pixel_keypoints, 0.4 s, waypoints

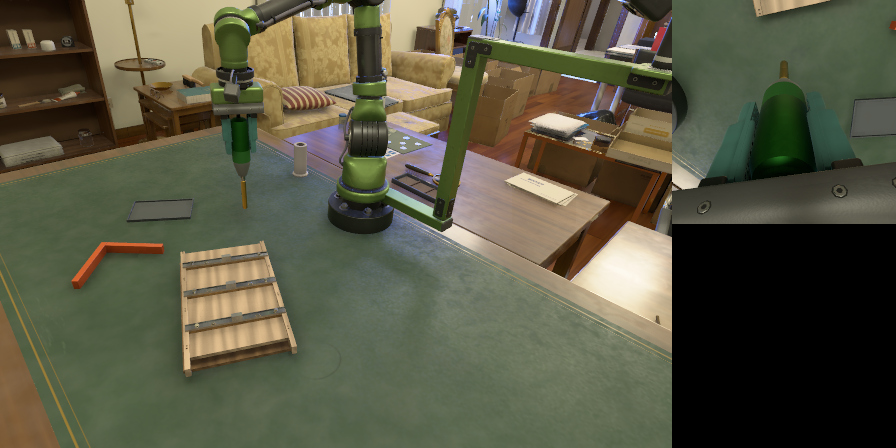R -196 -160 872, -5 85 53, -95 12 -28, 38. Camera 1331, 5 -85 -53

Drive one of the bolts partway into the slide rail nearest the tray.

R415331429430422433406425436
